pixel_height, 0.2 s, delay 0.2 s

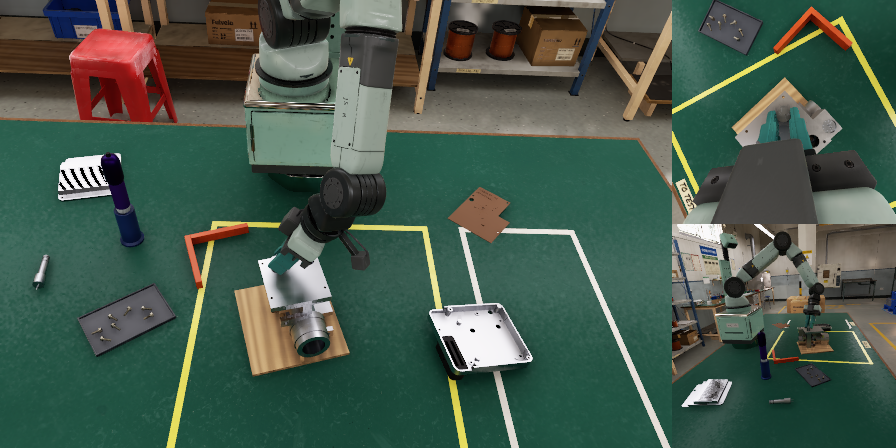R -59 729 656, -49 86 16, 29 -2 96, 19. Camera 869, 3 70 72, 100 -5 0

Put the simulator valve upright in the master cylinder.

R281259138500500500492
